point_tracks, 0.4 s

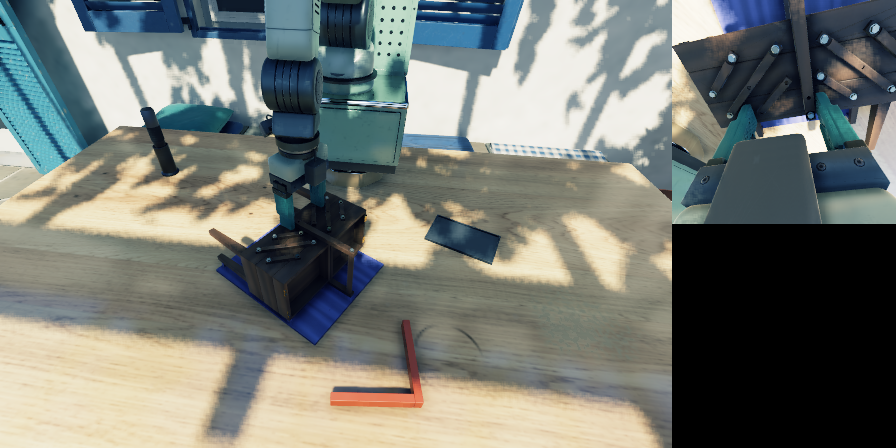R -62 -27 591, -1 75 66, -61 52 -60, 73. Camera 502, 1 -75 -66
0: (297.6, 150.6, 0.512)
1: (317.9, 196.9, 0.619)
2: (284.4, 221.7, 0.563)

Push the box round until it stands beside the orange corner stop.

0: (297.6, 151.4, 0.513)
1: (315.6, 199.3, 0.616)
2: (287.2, 220.3, 0.568)
